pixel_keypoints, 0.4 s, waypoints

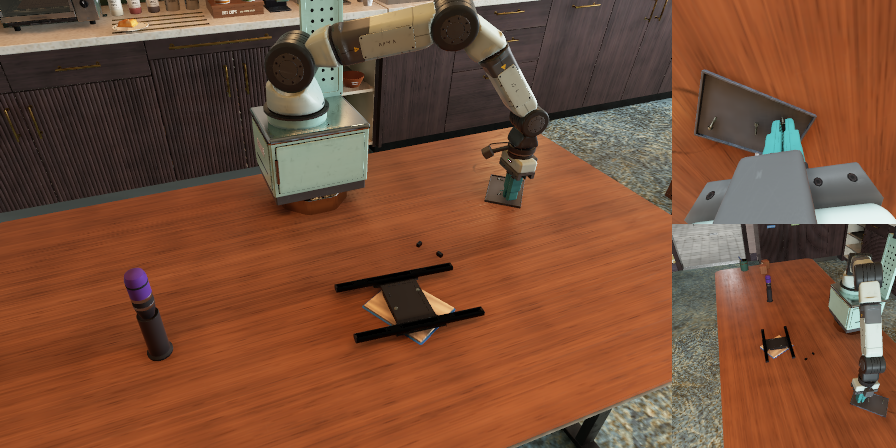R 479 -82 1327, 1 81 59, 23 58 -79, 6. Camera 1505, -1 -80 -59

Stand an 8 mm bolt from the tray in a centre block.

R683396499670448504677461495
